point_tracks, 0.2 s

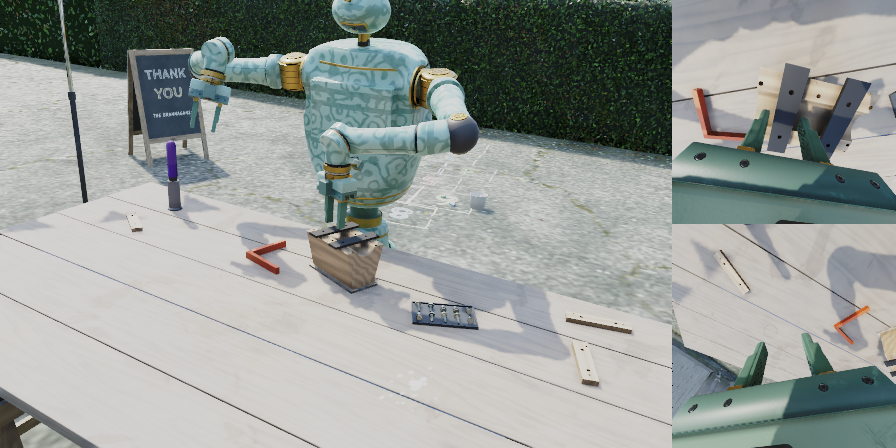R -378 -279 1647, -22 97 8, 96 20 22, 48. L -3 -8 1494, -4 93 36, 59 32 -74, 40. Base. Camera 692, 4 -93 -38
0: (210.7, 83.0, 1.637)
1: (190.1, 122.0, 1.639)
2: (214.2, 127.6, 1.655)
10: (336.0, 175.0, 1.450)
11: (340.9, 223.4, 1.472)
12: (327.1, 216.1, 1.516)
base: (0.000, 0.000, 0.000)

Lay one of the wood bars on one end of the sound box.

0: (205.5, 84.9, 1.639)
1: (185.7, 124.2, 1.643)
2: (209.9, 129.4, 1.659)
10: (337.6, 170.8, 1.445)
11: (342.7, 219.4, 1.466)
12: (328.8, 212.2, 1.510)
